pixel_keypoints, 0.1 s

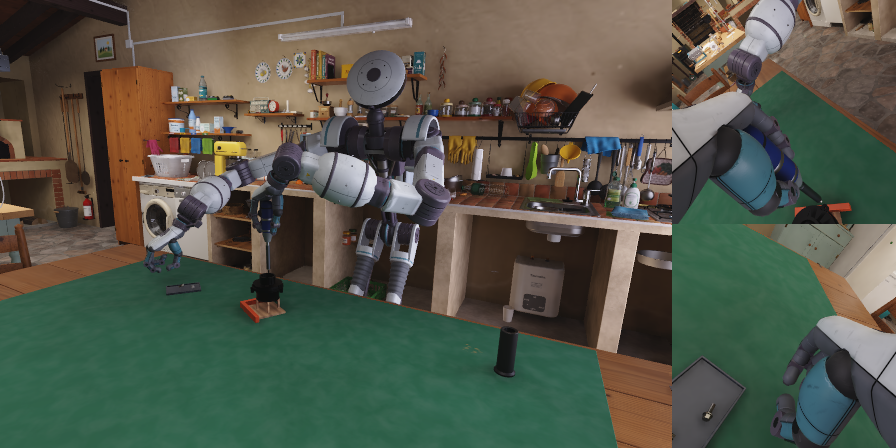R -632 174 1425, -3 98 21, -86 9 -51, 4, tips 24 40 133, 27 76 135, 8 54 93. L -218 11 1238, -3 97 26, 78 19 -60, 27, tips 21 -33 153, 33 -80 154, 8 -81 154. Base. Camera 531, 2 -98 -21

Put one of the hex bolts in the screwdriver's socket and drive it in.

R326522500330569498327570502t500500500i500500500m500500499 L431446502434503505428501498t501472491i499514495m500512495 B500500500
